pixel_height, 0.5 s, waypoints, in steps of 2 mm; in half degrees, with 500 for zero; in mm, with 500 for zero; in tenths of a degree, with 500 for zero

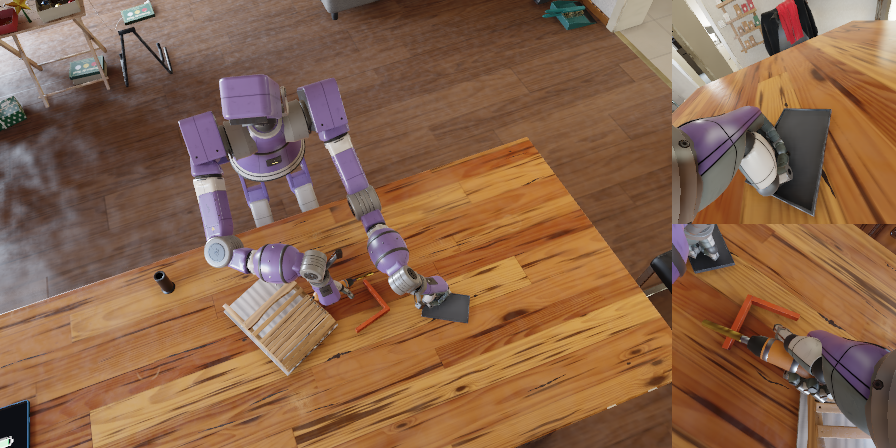R -130 1557 747, -12 83 55, 36 55 -75, 0, tips 66 96 78, 21 32 75, 5 28 62, -11 27 53. L 218 1639 716, 11 98 -18, -87 1 -49, 0, tips 18 -39 105, 19 -52 107, 6 -43 74, -10 -40 66. Base. Camera 2397, -6 84 53, 100 7 0

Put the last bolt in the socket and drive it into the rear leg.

R329286420500500500500t498500502i500500494m501502497r500502498 L437300390500500500500t501496498i501504498m500500495r500500495 B500500500
